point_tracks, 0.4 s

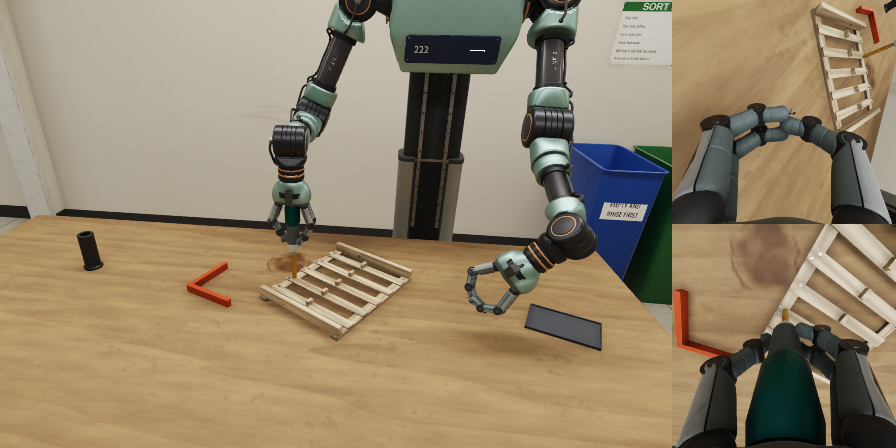R -105 31 1036, -3 91 42, 100 6 -7, 21, tips 0 -20 145, 12 20 146, -12 17 145. L 285 163 905, -71 60 38, -44 -79 42, 0, tips 0 5 129, 12 -3 130, -12 -2 130. Base. Camera 605, 1 -90 -43
0: (290.6, 189.2, 0.985)
1: (283.1, 235.2, 1.038)
2: (299.9, 236.3, 1.035)
3: (0.000, -0.020, 0.145)
4: (0.012, 0.020, 0.146)
5: (-0.012, 0.017, 0.145)
10: (518.9, 268.6, 0.860)
11: (466.9, 296.1, 0.910)
12: (472.3, 304.3, 0.901)
13: (0.000, 0.005, 0.129)
14: (0.012, -0.003, 0.130)
15: (-0.012, -0.002, 0.130)
base: (0.000, 0.000, 0.000)

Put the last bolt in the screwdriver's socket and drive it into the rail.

0: (273.7, 188.9, 0.990)
1: (278.1, 235.5, 1.041)
2: (288.6, 234.6, 1.037)
3: (0.000, 0.003, 0.136)
4: (0.012, 0.000, 0.138)
5: (-0.012, 0.003, 0.140)
10: (518.8, 268.7, 0.860)
11: (466.8, 296.2, 0.909)
12: (472.2, 304.4, 0.901)
13: (0.000, -0.001, 0.125)
14: (0.012, 0.001, 0.127)
15: (-0.012, 0.001, 0.127)
